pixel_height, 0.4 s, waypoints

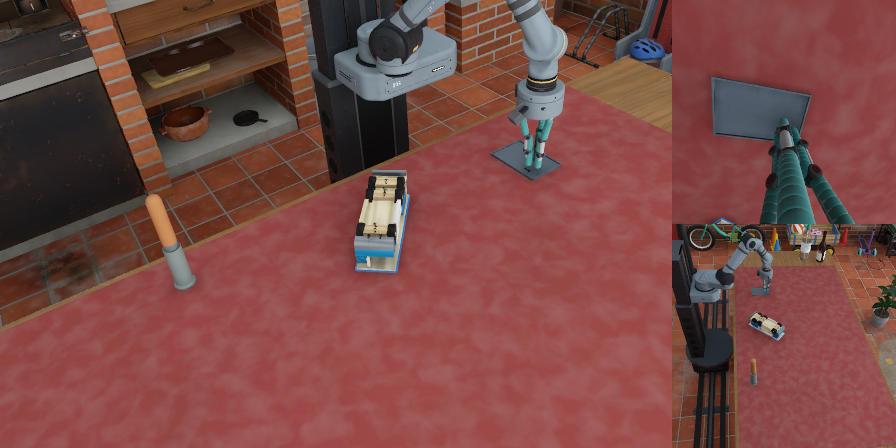R 369 877 1248, 0 100 0, 99 0 -11, 11. Base. Camera 906, -8 63 77, 99 13 0

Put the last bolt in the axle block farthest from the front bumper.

R529164024500502500500
